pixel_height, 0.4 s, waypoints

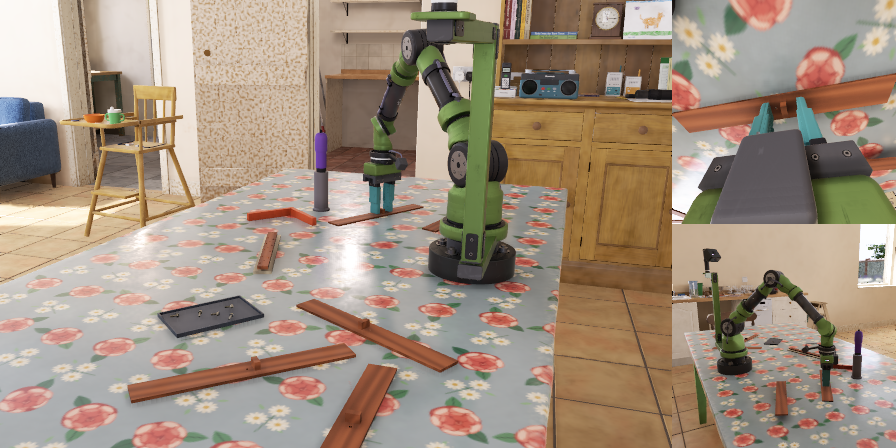R 124 407 1644, 0 100 -1, 77 0 63, 36. Camera 426, 0 27 96, 100 0 0

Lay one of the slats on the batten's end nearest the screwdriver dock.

R381207019500500500464
